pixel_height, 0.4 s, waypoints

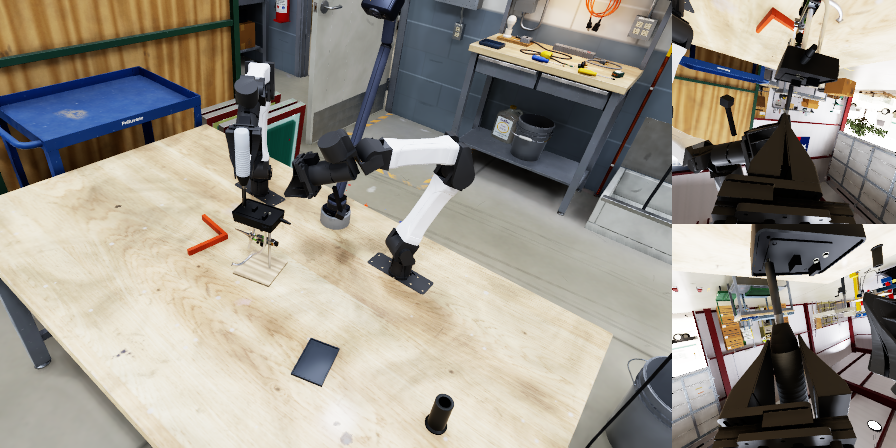R -181 621 1013, 3 42 -91, 100 0 3, 36. L -64 656 989, -87 41 27, -30 0 -95, 0. Camera 921, 5 60 80, 100 -9 0

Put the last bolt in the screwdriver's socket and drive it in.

R242174299499500500490 L288193265500500500500
